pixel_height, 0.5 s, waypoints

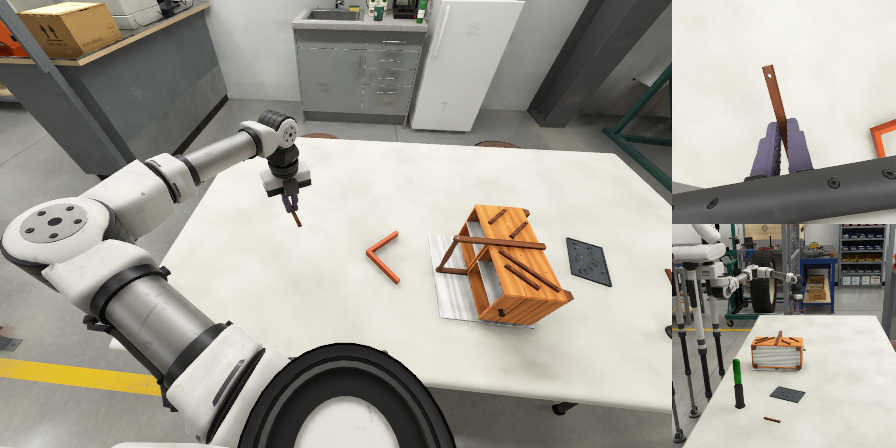R -121 491 488, -1 100 0, 91 1 43, 9. Base. Head 5 49. Camera 655, 0 76 65, 100 0 0

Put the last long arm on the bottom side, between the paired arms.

R367201201500561499499
